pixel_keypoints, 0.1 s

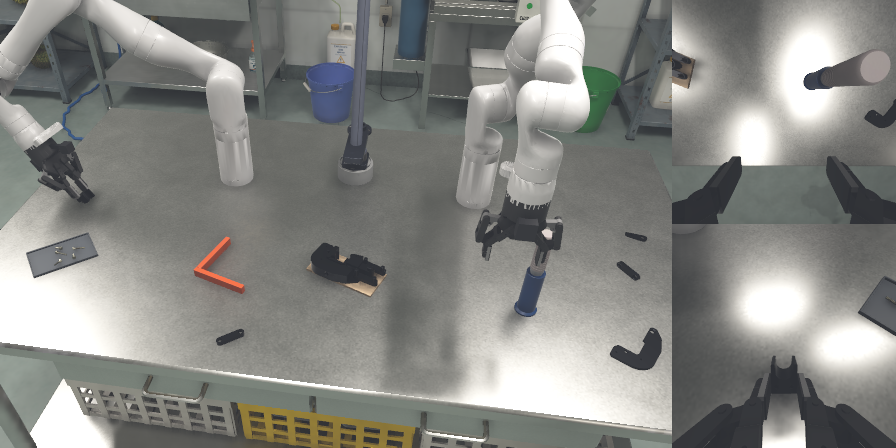R -694 -98 1589, 52 76 40, -31 60 -73, 28. L 327 59 1101, 0 77 64, 99 10 -12, 85. Camera 978, 0 -77 -64

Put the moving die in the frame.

R209390499246438497236449502 L688470500704550500646541500
